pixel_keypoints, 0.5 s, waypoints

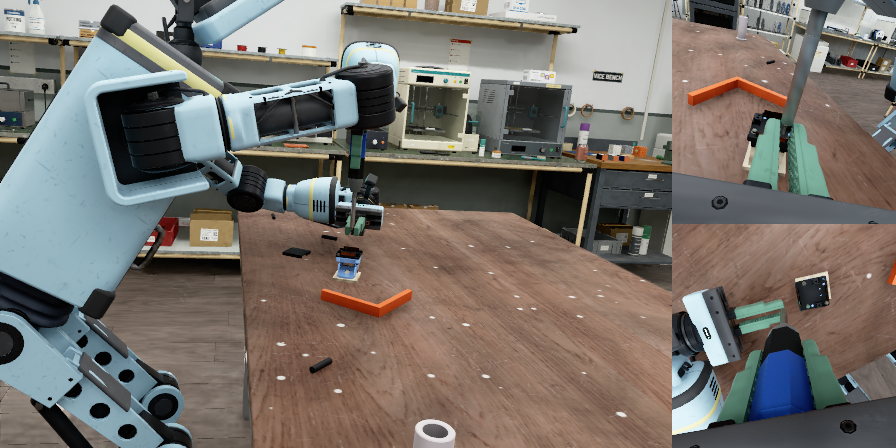R 46 -136 1333, -7 97 23, -17 21 -96, 33. L 37 13 1379, -19 34 -92, -98 -11 16, 9. Base. Camera 422, 7 -97 -23

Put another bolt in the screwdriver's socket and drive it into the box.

R524317497520400486519401509 L524483500507507500523510499
